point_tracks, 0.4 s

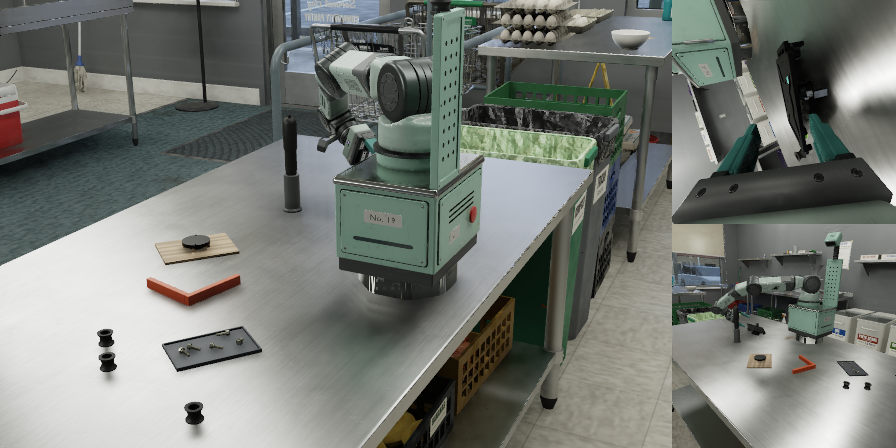R 104 -137 2161, 48 69 -54, -23 70 68, 68. Camera 713, -2 -94 -35
0: (353.0, 137.8, 2.226)
1: (381.5, 155.1, 2.131)
2: (372.1, 181.2, 2.191)

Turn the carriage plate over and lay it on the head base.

0: (354.0, 138.6, 2.224)
1: (382.5, 156.1, 2.129)
2: (373.1, 182.0, 2.189)
